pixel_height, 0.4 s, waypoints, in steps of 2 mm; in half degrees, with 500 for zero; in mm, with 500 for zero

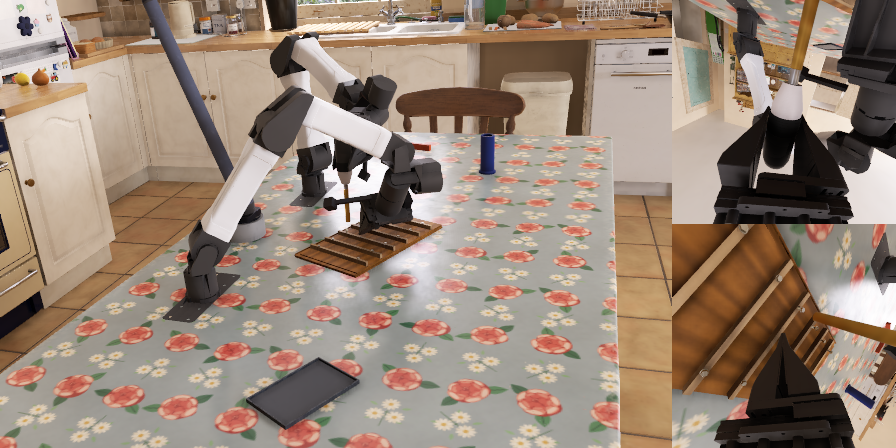R 15 597 1401, -19 79 58, -26 -61 75, 0. L -18 451 1432, -49 17 -86, 87 0 -50, 36. Camera 1389, -3 38 92, 100 7 0

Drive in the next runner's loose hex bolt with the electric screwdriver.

R361230396500500500500 L342165469500500500490
